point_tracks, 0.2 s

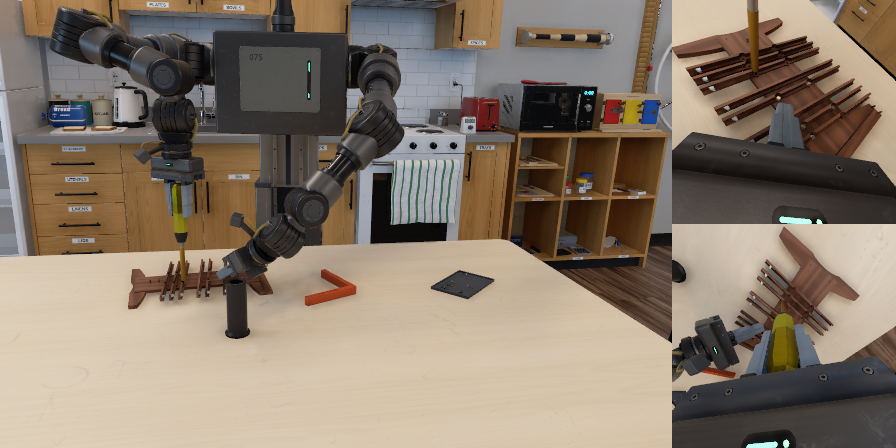R -345 -29 1249, -1 96 27, -90 -13 41, 29. L -258 114 1294, -71 42 56, 52 -22 83, 0. Base. Camera 503, 2 -96 -27
0: (175.7, 156.0, 1.217)
1: (187.9, 211.2, 1.239)
2: (170.6, 208.6, 1.259)
10: (255.7, 251.9, 1.227)
11: (225.5, 271.2, 1.303)
12: (219.6, 273.8, 1.286)
base: (0.000, 0.000, 0.000)

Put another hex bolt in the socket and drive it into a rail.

0: (176.0, 155.7, 1.218)
1: (183.0, 210.1, 1.246)
2: (175.9, 209.1, 1.255)
10: (255.6, 251.9, 1.227)
11: (225.5, 271.3, 1.303)
12: (219.5, 273.8, 1.286)
